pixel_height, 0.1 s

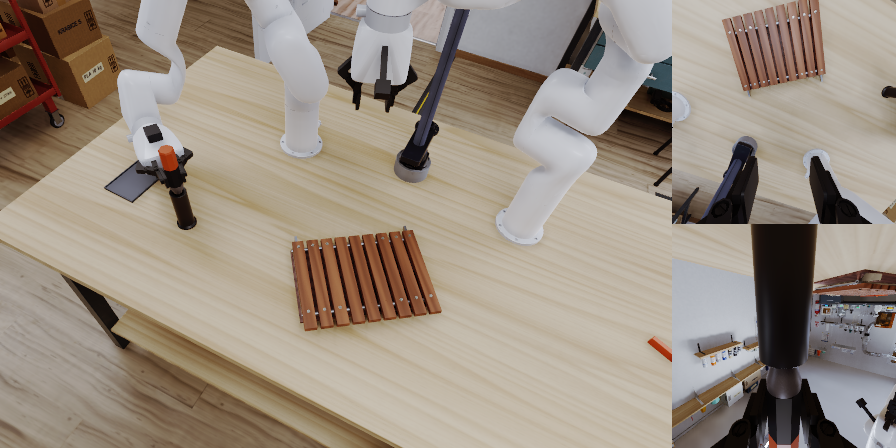R -317 728 705, 53 -2 -85, 85 1 53, 30. L 111 501 719, 0 100 1, -100 0 3, 52. Camera 887, 6 78 62, 100 -8 0

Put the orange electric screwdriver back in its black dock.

R171175154500500500470 L372097386
